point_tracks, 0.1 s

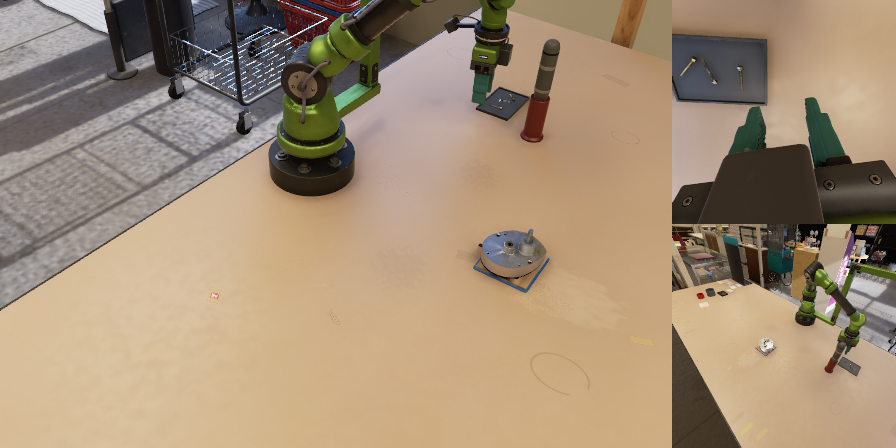R 315 -285 1493, 0 74 67, -39 62 -68, 42. Camera 841, 0 -75 -66
0: (489.2, 39.6, 1.413)
1: (484.6, 83.9, 1.515)
2: (477.4, 97.9, 1.472)

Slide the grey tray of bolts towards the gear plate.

0: (496.4, 27.1, 1.407)
1: (485.9, 68.2, 1.522)
2: (489.8, 90.9, 1.452)
